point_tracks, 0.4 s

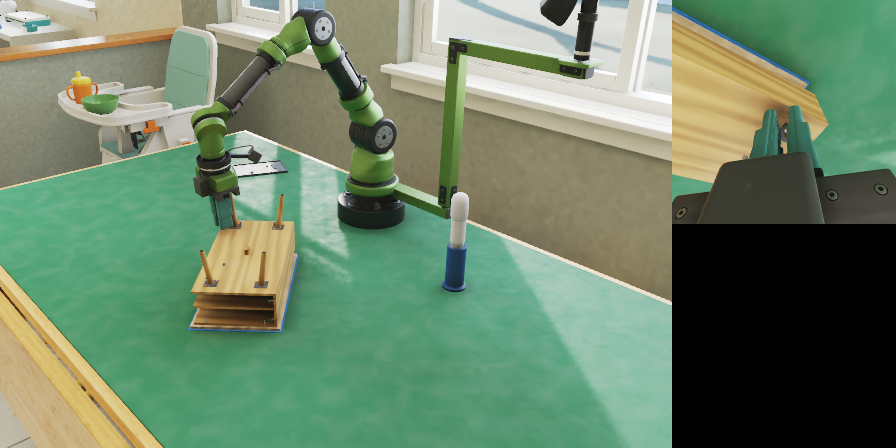R -241 -7 1471, 5 86 51, -62 -38 69, 11. Camera 717, 0 -91 -42
0: (214.5, 169.3, 1.410)
1: (225.9, 222.5, 1.461)
2: (218.6, 217.1, 1.482)

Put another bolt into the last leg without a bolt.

0: (207.6, 160.8, 1.427)
1: (218.0, 214.3, 1.475)
2: (212.2, 208.7, 1.498)
